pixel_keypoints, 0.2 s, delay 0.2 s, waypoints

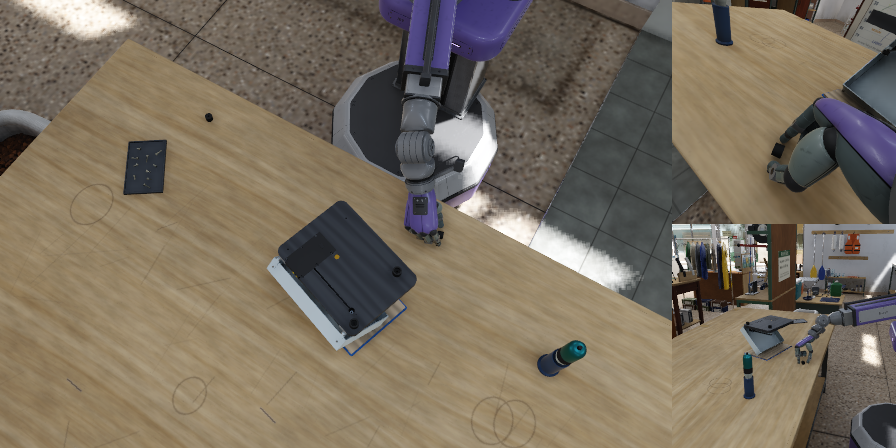R 239 21 1384, 40 40 83, -20 92 -35, 13, tips 15 25 122, 15 71 123, 7 36 86, -8 31 78, -18 32 70. Base. Camera 1300, -2 -39 -92

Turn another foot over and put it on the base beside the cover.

R605480491603501500601525497t500500500i500500500m500500500r500500500l500500500 B500500500
